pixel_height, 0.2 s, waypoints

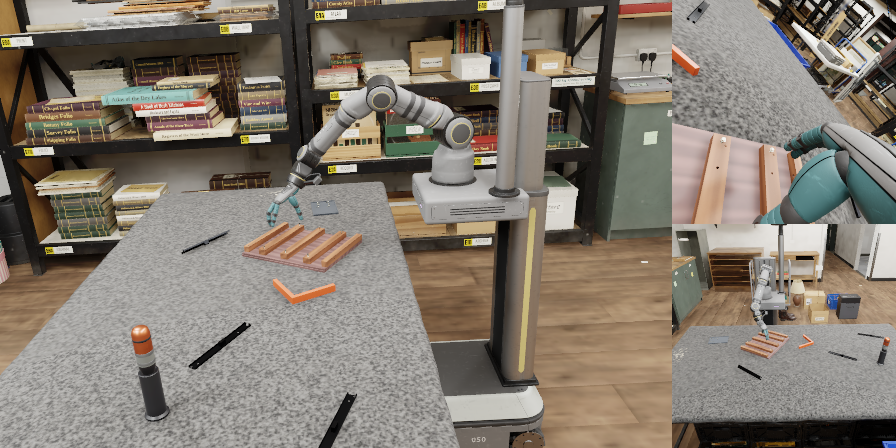R -195 640 1703, 4 100 -8, -91 0 -42, 81, tips 13 -10 103, 17 89 104, 4 90 105. Base. Camera 743, -2 36 93, 100 6 0

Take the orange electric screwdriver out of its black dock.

R284216117489523496500t501500500i500500500m500500500
